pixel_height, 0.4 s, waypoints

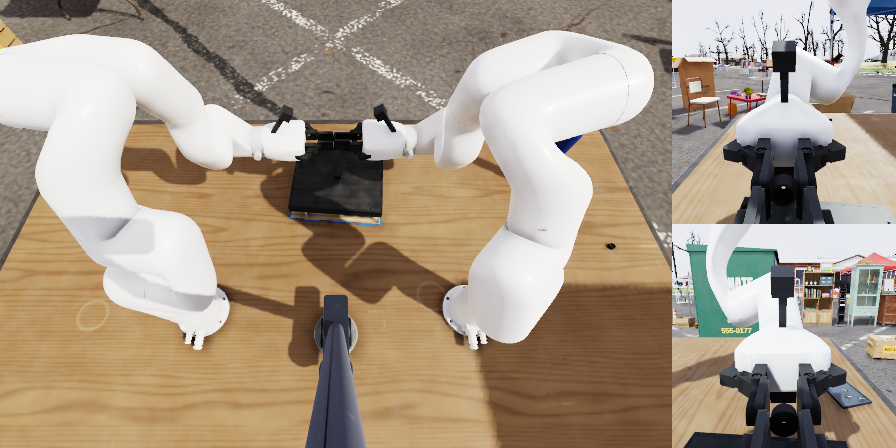R 20 606 547, -100 0 0, 0 0 100, 16. L -32 607 547, 100 0 1, 1 0 -100, 22. Head 0 63. Camera 788, 0 89 45, 100 0 0

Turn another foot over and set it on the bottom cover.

R343140182500500500484 L324140181 E499500
